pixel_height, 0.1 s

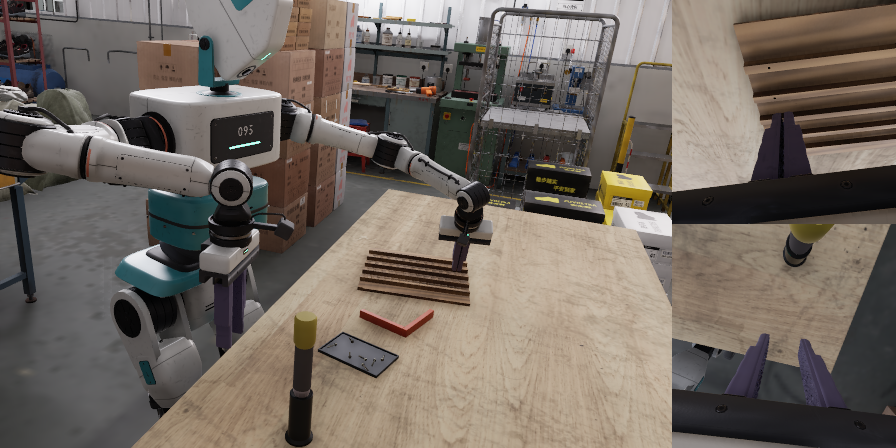R -141 501 804, -1 100 0, -23 0 -97, 38. L 373 606 1383, 8 89 45, -99 1 15, 2. Base. Camera 678, 2 35 94, 100 -7 0

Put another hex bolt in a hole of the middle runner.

R229332177 L459266061506503500498 B500500500
